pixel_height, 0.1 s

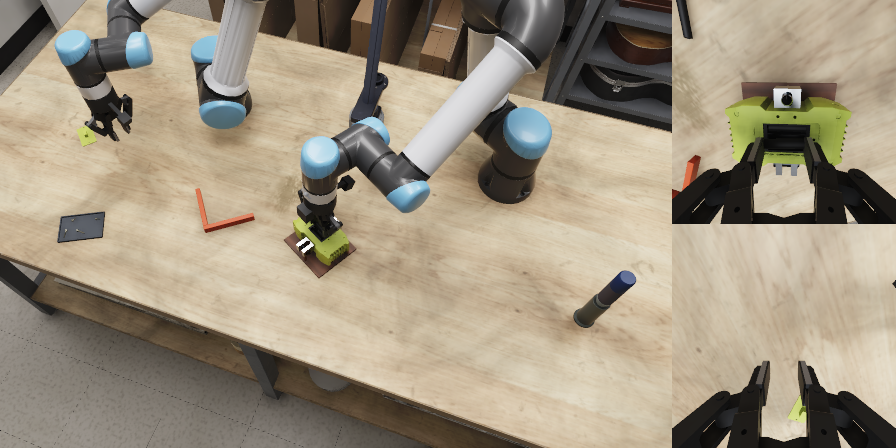R -588 1104 941, 1 100 -1, -65 0 -76, 30. L -50 1119 658, -3 100 4, 65 5 -76, 42. Camera 1221, -1 86 51, 100 1 0

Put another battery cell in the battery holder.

R102124108501514502500 L319223101500500500494
